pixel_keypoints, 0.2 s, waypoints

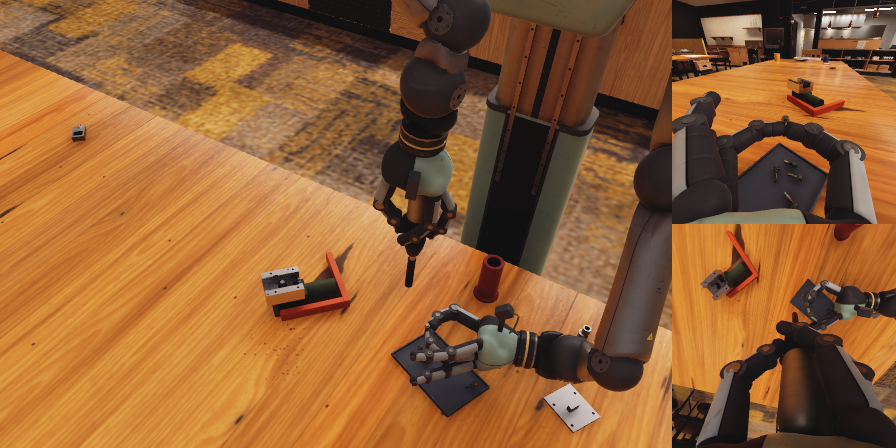R 100 1 882, -6 70 71, 97 20 -12, 26, tips 0 -6 144, 23 1 146, 0 37 145, -23 0 146. L 150 176 1029, -96 -17 21, 27 -61 74, 0, tips 0 9 129, 23 -77 145, 0 -6 131, -23 -89 140. Base. Camera 1679, 0 -73 -69

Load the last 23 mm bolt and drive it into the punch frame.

R581402499558496498579502500t500519489i500498499m500475494r500500500 L651673506580647501578661502t500494496i500499499m500509495r500500500 B500500500
